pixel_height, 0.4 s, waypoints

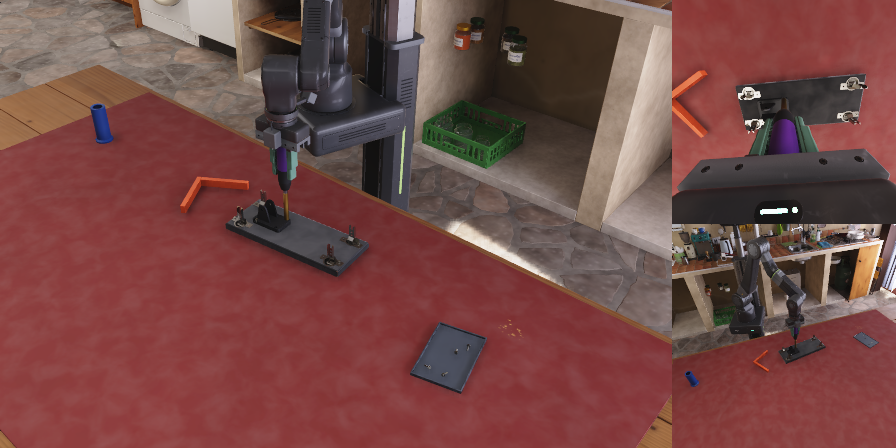R -114 816 1328, 0 100 -1, 83 0 -56, 30. Base. Camera 971, 0 59 81, 100 0 0

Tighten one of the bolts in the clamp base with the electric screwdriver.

R283172149501500501470
